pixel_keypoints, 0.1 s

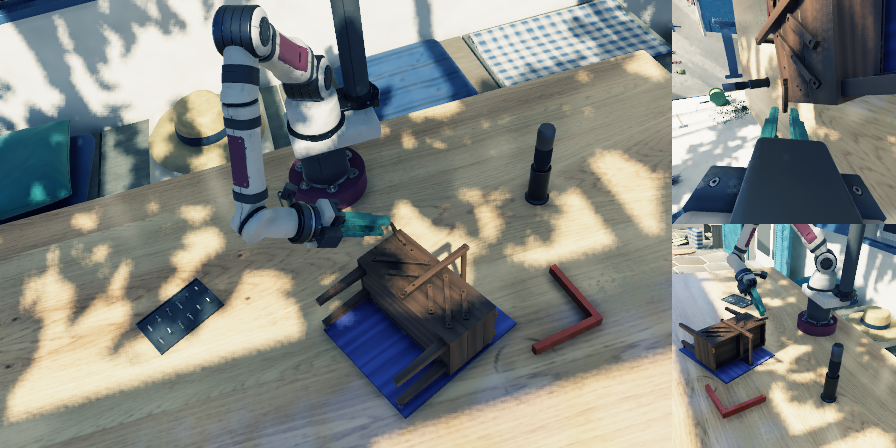R 77 3 1072, 85 3 53, -41 68 61, 16. Camera 947, -14 -66 -74

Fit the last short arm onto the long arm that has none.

R476513533542492507538512510
